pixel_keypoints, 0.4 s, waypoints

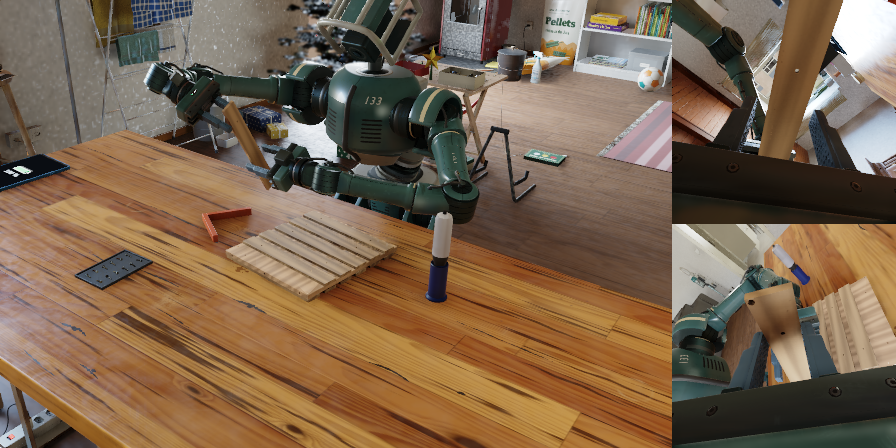R -241 -240 1598, 85 51 -16, -53 76 -39, 36. L -188 -161 1681, -80 -28 53, -53 75 -40, 56. Base. Camera 1592, 2 -89 -45

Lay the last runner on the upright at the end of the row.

R354307500399340496393349504 L460418500421405507426396494 B500500500
